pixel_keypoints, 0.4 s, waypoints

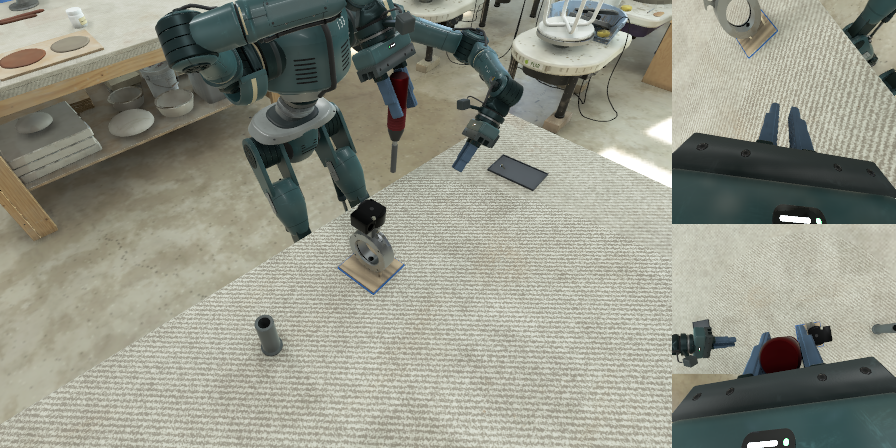R 125 -219 768, 42 82 39, -66 57 -49, 35. L 319 -152 1075, -47 83 29, 1 -33 95, 14. Base. Camera 836, -5 -68 -73

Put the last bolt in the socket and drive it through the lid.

R542228499568319489562327511 L662342529642402547641407552 B500500500
